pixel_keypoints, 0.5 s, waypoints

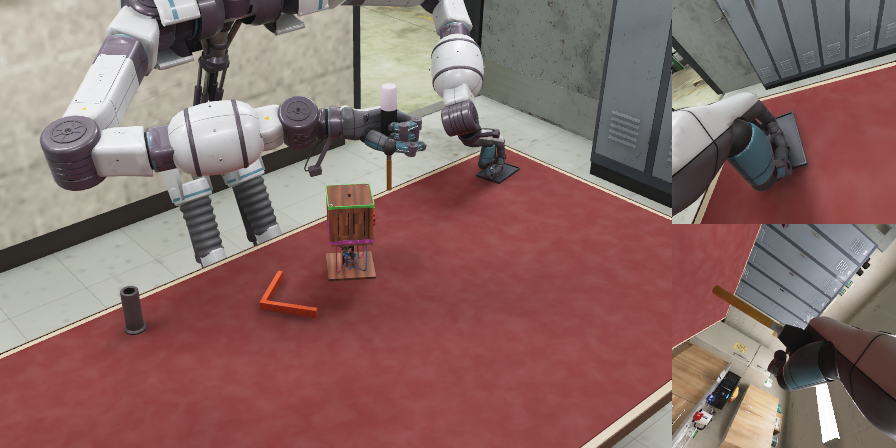R 173 -167 1746, 81 30 -50, 58 -43 69, 0, tips 47 76 128, 29 49 83, 7 48 82. L 450 -137 2510, 18 88 44, -53 47 -70, 0, tips 25 -50 133, 28 -65 135, 9 -54 85. Base. Camera 1180, -2 -86 -51

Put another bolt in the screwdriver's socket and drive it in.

R536350500583375500588370500t499504498i500506490m500508490 L650360497653421497656417497t500497498i500503498m500500500 B500500500
